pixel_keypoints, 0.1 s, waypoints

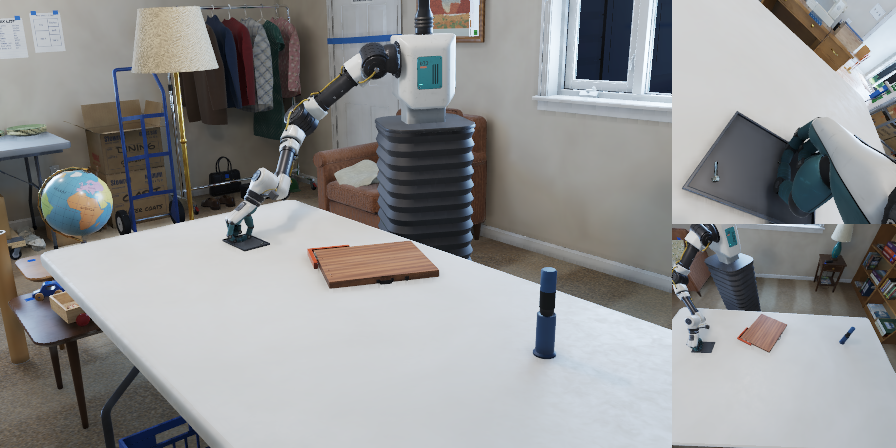R -317 64 2216, 1 96 27, -84 15 -52, 0, tips 18 41 105, 19 53 107, 7 45 63, -10 43 56, -22 41 51. Base. Camera 692, -4 -96 -29

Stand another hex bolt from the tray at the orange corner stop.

R402475500407526500401528500t501505498i501497498m500500500r500500499l500500500 B500500500
